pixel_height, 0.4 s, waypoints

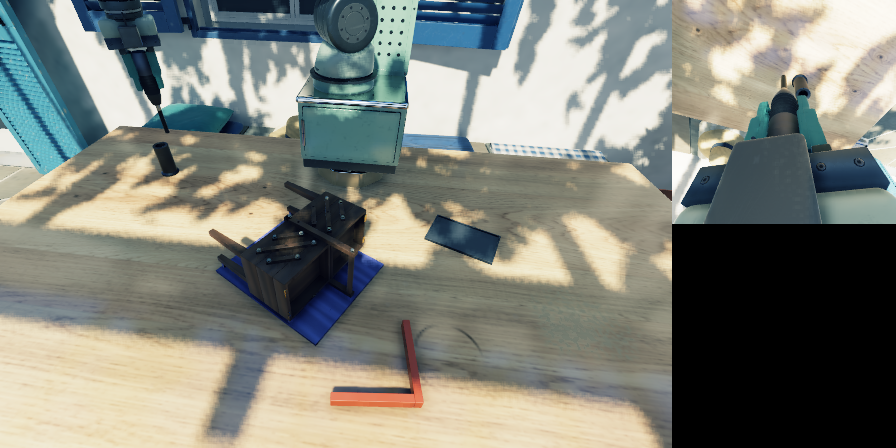R -409 234 731, 0 100 1, -92 0 -40, 32. Camera 502, 1 66 75, 100 -1 0

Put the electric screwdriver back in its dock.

R139086240499510501468
